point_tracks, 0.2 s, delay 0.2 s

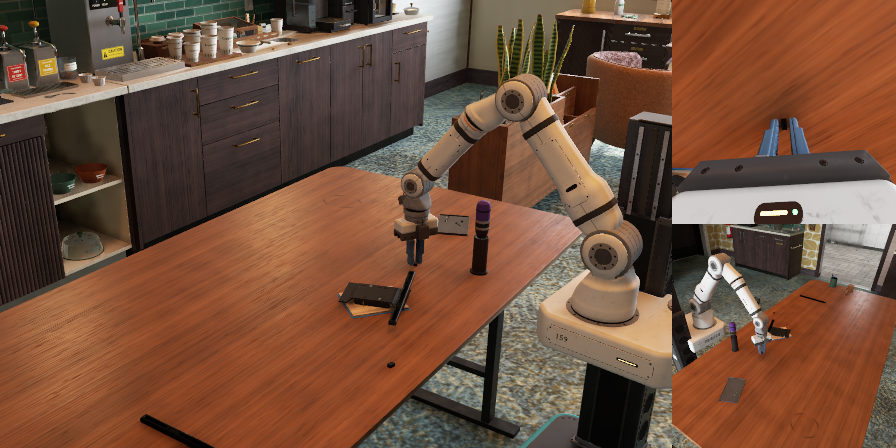R 215 97 2121, 1 92 39, 91 -16 38, 15. Base. Camera 930, 0 -92 -39
0: (415.3, 217.8, 2.075)
1: (408.2, 259.6, 2.115)
2: (419.3, 257.3, 2.128)
base: (0.000, 0.000, 0.000)

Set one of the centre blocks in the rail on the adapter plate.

0: (415.3, 217.8, 2.075)
1: (410.6, 259.1, 2.118)
2: (417.0, 257.8, 2.125)
